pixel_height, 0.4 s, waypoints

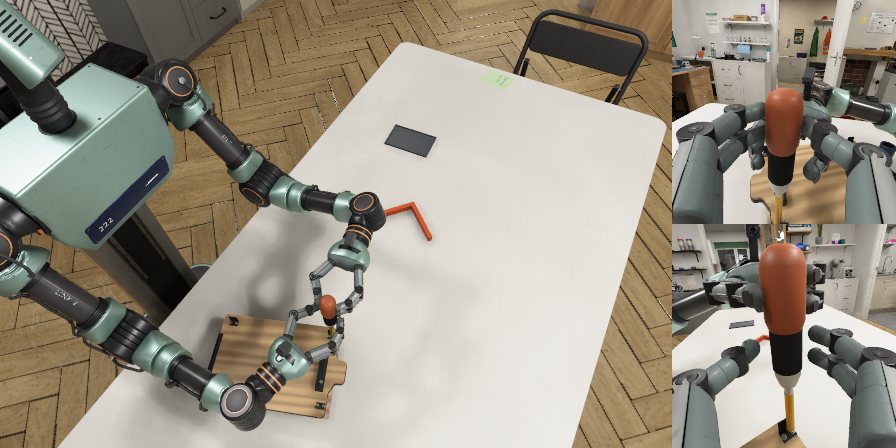R -63 870 351, 66 0 75, 75 0 -66, 44, tips 0 -31 145, 12 30 147, -12 30 146. L -56 823 361, -37 1 -93, -93 0 37, 27, tips 0 22 144, 12 -22 146, -12 -22 146. Base. Camera 1088, -4 83 56, 100 5 0

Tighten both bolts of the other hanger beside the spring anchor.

R322316215500500499501t500500500i500500500m500500500 L324303262500500500485t500469485i500527488m500525490 B500500500
